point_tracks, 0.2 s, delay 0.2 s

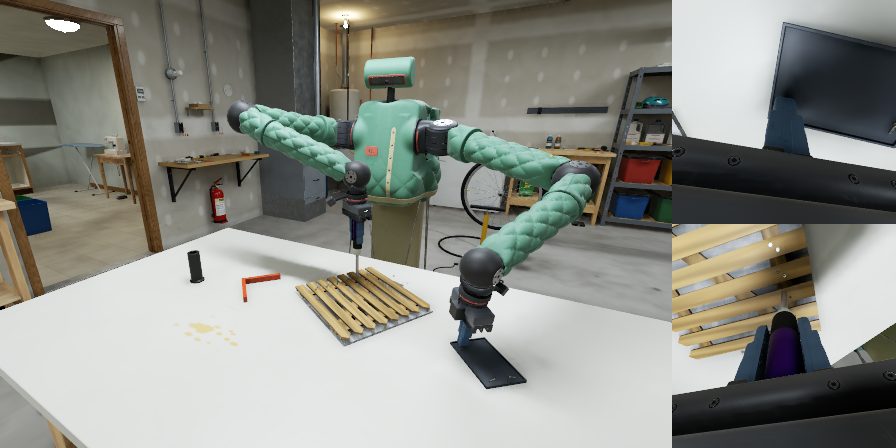R 68 47 1066, 2 95 31, -45 -26 85, 30. L 313 285 800, -2 91 42, 15 42 -90, 0. Base. Camera 539, 0 -95 -31
0: (355.6, 201.7, 1.029)
1: (359.7, 239.7, 1.045)
2: (351.9, 235.1, 1.087)
10: (471.9, 299.3, 0.750)
11: (464.2, 341.8, 0.792)
12: (460.2, 335.8, 0.809)
base: (0.000, 0.000, 0.000)

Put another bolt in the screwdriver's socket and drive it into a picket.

0: (355.7, 200.8, 1.027)
1: (359.0, 238.2, 1.048)
2: (352.6, 234.6, 1.081)
10: (471.8, 299.2, 0.750)
11: (464.2, 341.7, 0.792)
12: (460.1, 335.7, 0.810)
